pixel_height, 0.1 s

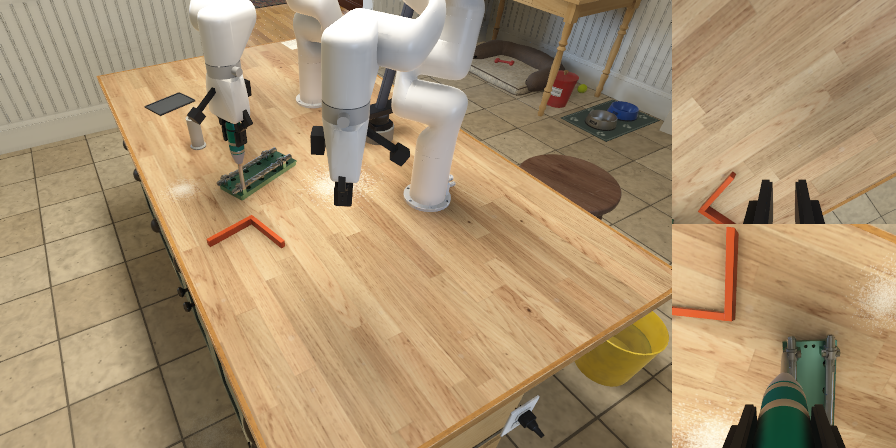R -244 572 993, 0 100 -1, -76 1 64, 37. L 15 502 670, -1 100 0, -9 0 -100, 15. Camera 771, 0 66 76, 100 0 0

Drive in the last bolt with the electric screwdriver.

R234134193501500500463 L343189270
